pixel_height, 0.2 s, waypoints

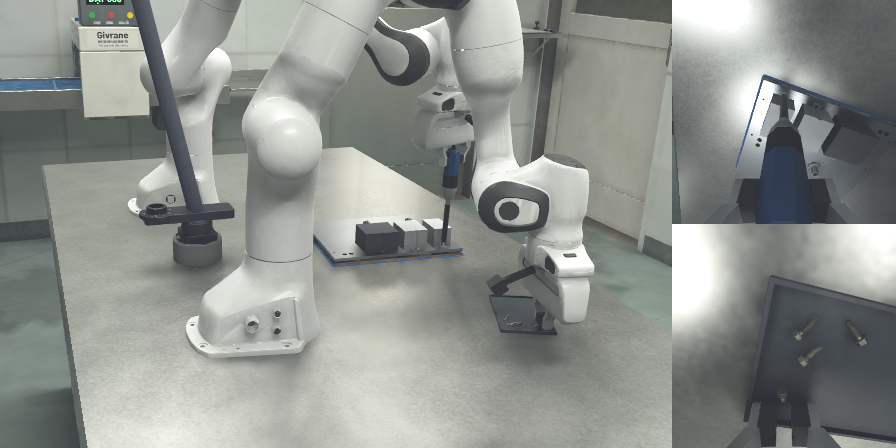R 379 572 1211, 0 100 0, -18 0 98, 9. L 252 375 1547, 0 100 4, -79 3 -61, 30. Camera 591, 1 32 95, 100 -3 0

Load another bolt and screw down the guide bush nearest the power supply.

R543319017500501500501 L451158216500500500470
